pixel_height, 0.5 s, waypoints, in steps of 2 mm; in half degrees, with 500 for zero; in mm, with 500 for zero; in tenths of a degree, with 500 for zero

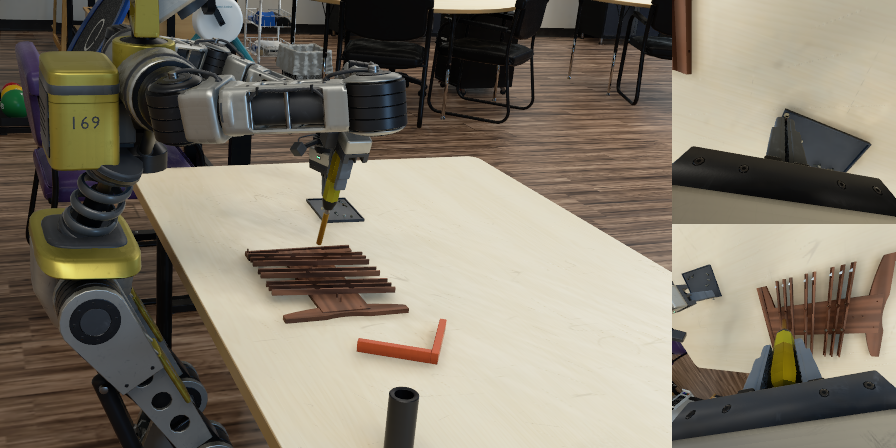R 38 517 1660, -13 94 33, 34 35 -87, 31. L 32 680 1975, 6 99 -9, -42 10 90, 2. Base. Camera 1481, 2 34 94, 100 -7 0

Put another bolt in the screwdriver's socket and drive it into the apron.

R345167479535501513490 L321207405461413511498 B500500500
